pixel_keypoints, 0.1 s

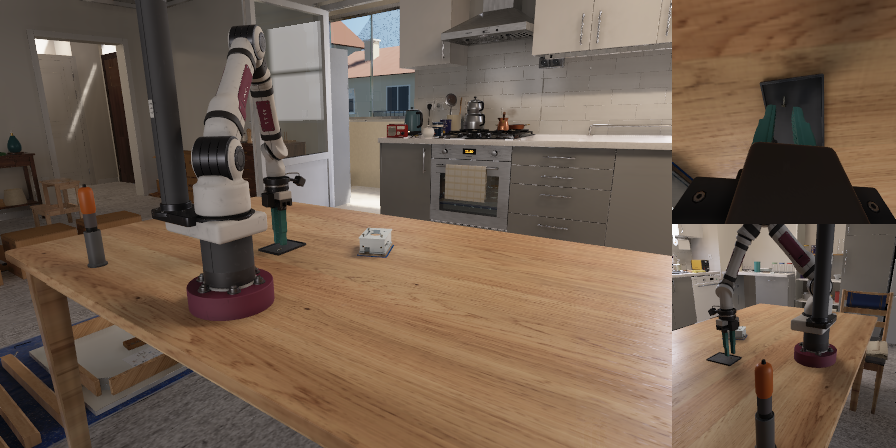R -152 43 1220, 3 97 25, -64 -17 75, 19. Camera 372, -3 -97 -25

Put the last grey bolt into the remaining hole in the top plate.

R441458500447524503441520497
